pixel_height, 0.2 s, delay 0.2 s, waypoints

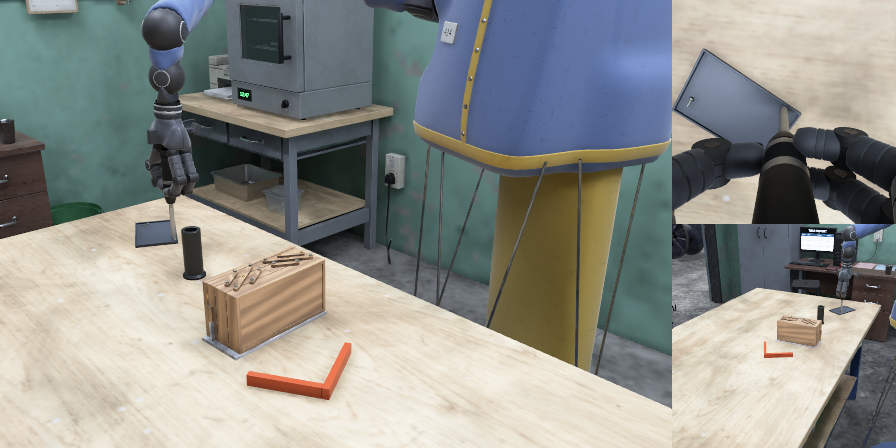R -377 474 1397, -6 100 -1, 73 3 -69, 15, tips 0 -23 159, 15 15 158, -15 13 159. Base. Camera 593, 0 37 93, 100 0 0

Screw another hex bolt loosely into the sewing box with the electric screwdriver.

R169189126499503499485t500511496i500489493m500492496 B500500500
